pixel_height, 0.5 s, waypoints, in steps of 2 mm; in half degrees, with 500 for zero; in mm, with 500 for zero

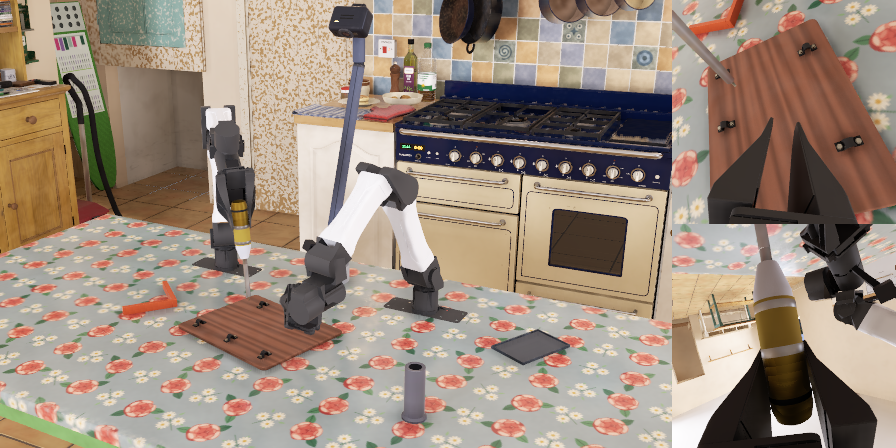R -216 579 1729, 25 41 -88, 97 -5 26, 36. L -115 749 1693, -57 60 57, 82 44 36, 22. Camera 1600, 0 32 95, 100 1 0

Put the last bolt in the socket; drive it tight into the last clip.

R205235493506525506490 L279305418455553533511
